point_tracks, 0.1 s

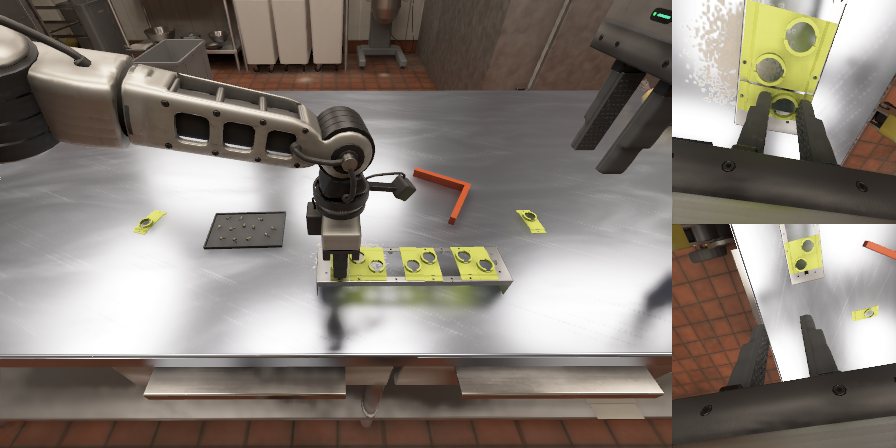R 256 -73 286, 0 71 71, -1 -71 71, 31. L 6 60 470, 0 71 70, 0 70 -71, 25. Base. Head 0 45. Camera 433, 0 -71 -71
0: (712.6, -9.4, 0.202)
1: (619.2, 162.5, 0.268)
2: (584.9, 134.4, 0.305)
10: (339.9, 203.4, 0.385)
11: (339.2, 272.7, 0.453)
12: (338.9, 249.8, 0.486)
base: (0.000, 0.000, 0.000)
head: (0.002, 0.784)

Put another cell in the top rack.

0: (712.0, -8.9, 0.202)
1: (618.8, 162.8, 0.268)
2: (584.6, 134.6, 0.305)
10: (340.6, 204.7, 0.386)
11: (339.8, 272.2, 0.457)
12: (339.5, 251.7, 0.485)
